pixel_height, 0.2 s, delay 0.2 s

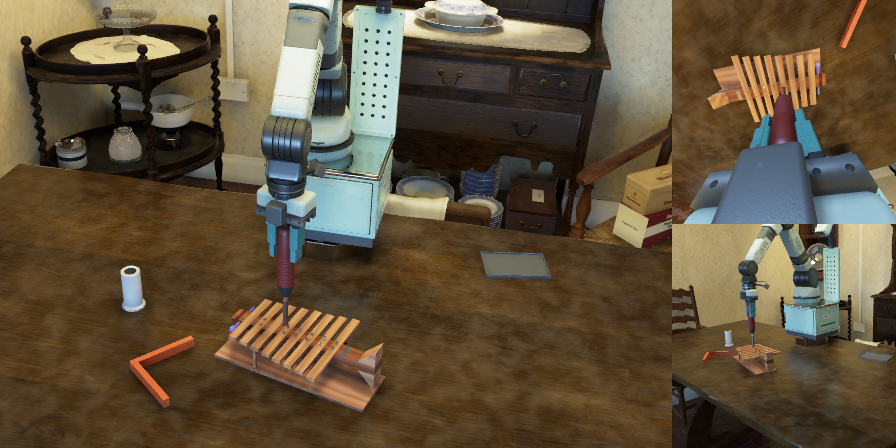R -60 831 1288, 0 100 -1, -90 0 44, 32. Camera 1072, 2 51 86, 100 -4 0

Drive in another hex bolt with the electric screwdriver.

R287248240500500500468
